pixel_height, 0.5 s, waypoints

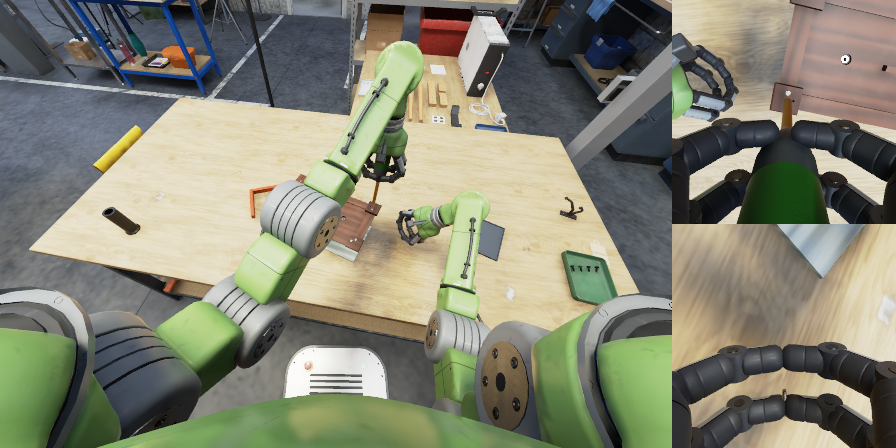R 225 674 414, -40 87 28, -23 -40 89, 0, tips 18 -6 129, 18 6 129, -18 7 130, -18 -7 130. L 115 452 445, 3 100 -1, -96 3 29, 6, tips 19 11 129, 18 -11 130, -18 -7 129, -18 10 129. Base. Camera 726, 0 84 54, 100 0 0

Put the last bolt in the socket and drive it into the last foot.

R400223075562438501500t500503499i500495497m500494497r500506497 L379175275500500500494t499490494i499523479m499517488r500476478 B500500500
